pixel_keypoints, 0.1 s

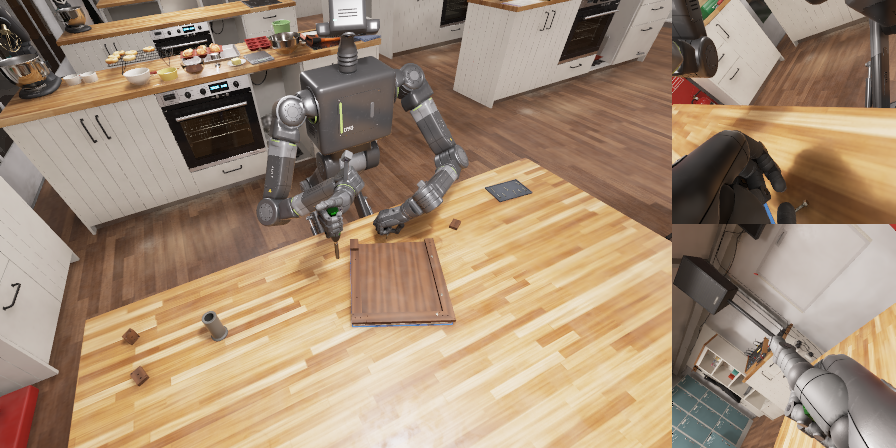R 20 10 772, 40 60 -70, -92 29 -28, 0, tips 66 95 80, 22 42 73, 5 40 72, -11 37 70, -28 42 74. L 180 31 1147, 0 71 71, 97 18 -18, 3, tips 18 -34 106, 18 -60 108, 7 -44 74, -10 -40 66, -22 -39 59. Base. Camera 850, -7 -72 -69

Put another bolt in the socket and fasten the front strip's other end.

R489464499511503500504507500t498501500i500502497m500501495r500501496l500500499 L553480512551517512547517511t500499500i500500500m500500499r500500500l500500499 B500500500
